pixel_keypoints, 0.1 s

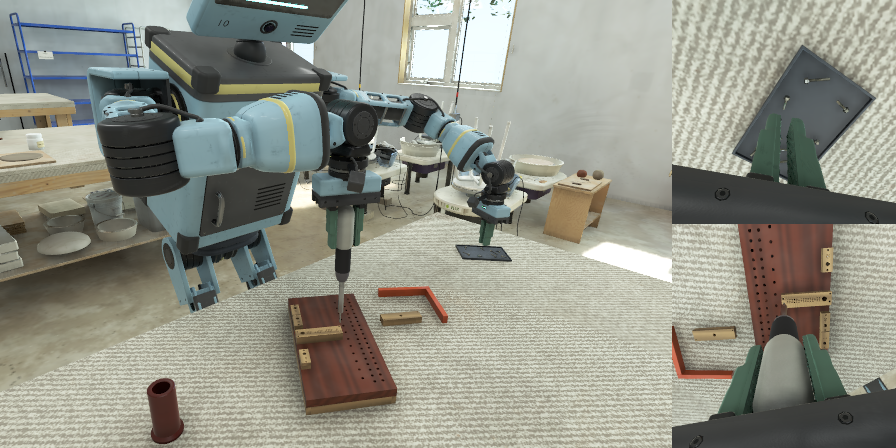R 14 28 743, -4 93 37, -93 10 -35, 35. L 449 49 1237, -5 93 36, -30 -36 88, 8. Base. Camera 1303, 4 -93 -37

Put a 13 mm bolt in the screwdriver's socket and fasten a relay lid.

R510425500513520492502522508 L654467501643519505650527498 B500500500
